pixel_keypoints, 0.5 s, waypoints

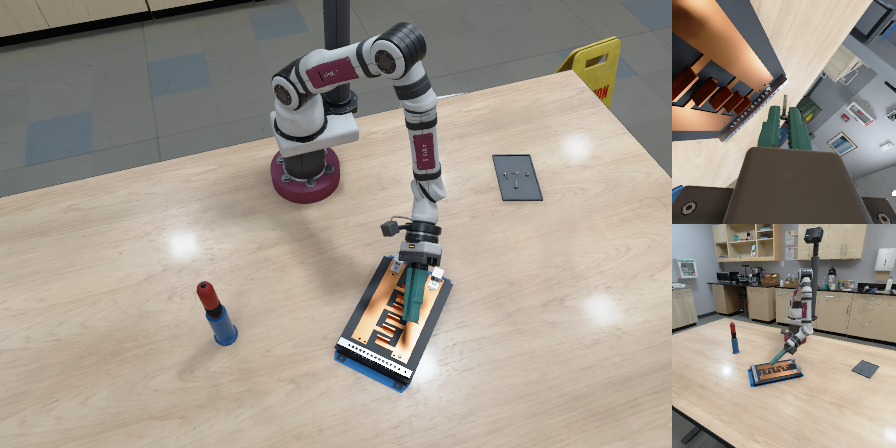R 141 171 963, -15 98 -9, 46 -1 -89, 8. Camera 972, -2 -59 -81

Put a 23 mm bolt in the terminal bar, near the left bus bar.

R545567519520652486530657503
